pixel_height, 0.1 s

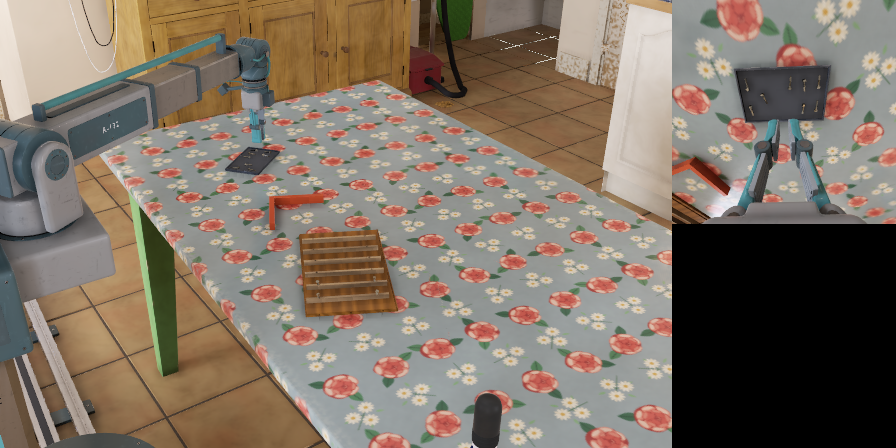R -221 834 1937, 0 100 0, 32 0 95, 11. Base. Camera 914, -1 50 87, 100 2 0

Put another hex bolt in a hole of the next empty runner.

R256135079500496492500
